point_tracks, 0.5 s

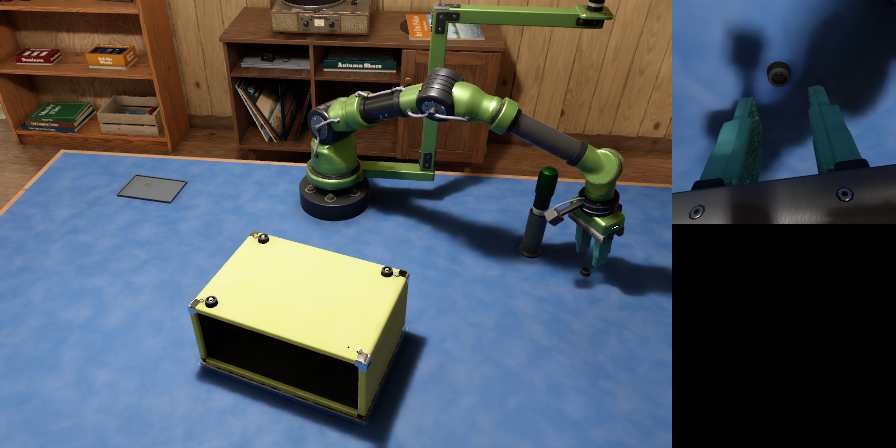R 515 56 1157, 20 72 66, -37 -56 74, 37. Camera 814, -1 -79 -61
0: (596.3, 206.7, 1.078)
1: (600.6, 259.6, 1.137)
2: (580.7, 242.6, 1.178)

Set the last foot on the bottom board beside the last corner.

0: (596.2, 208.1, 1.081)
1: (601.0, 260.5, 1.139)
2: (580.9, 243.7, 1.181)
